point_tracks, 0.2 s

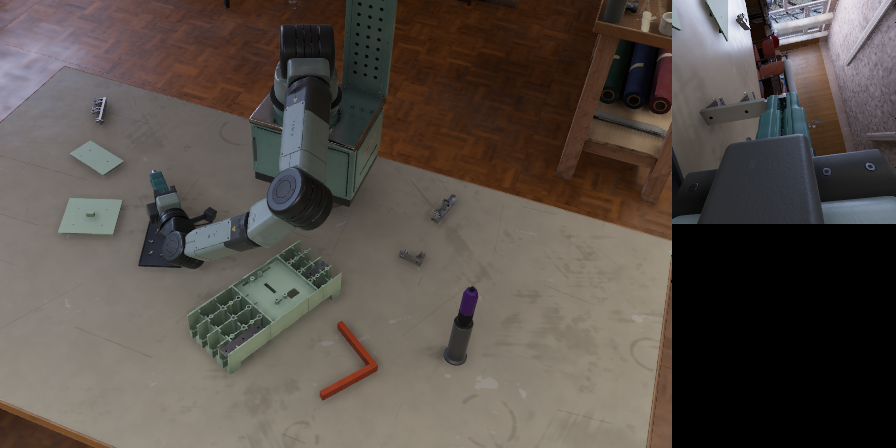R -416 -103 1834, -40 -72 57, 7 -65 -76, 7. Camera 1347, 4 -70 -72
0: (170.5, 215.5, 1.765)
1: (156.7, 182.8, 1.844)
2: (155.5, 174.9, 1.824)

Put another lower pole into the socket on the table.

0: (170.4, 215.0, 1.763)
1: (156.5, 181.4, 1.840)
2: (155.5, 175.3, 1.825)
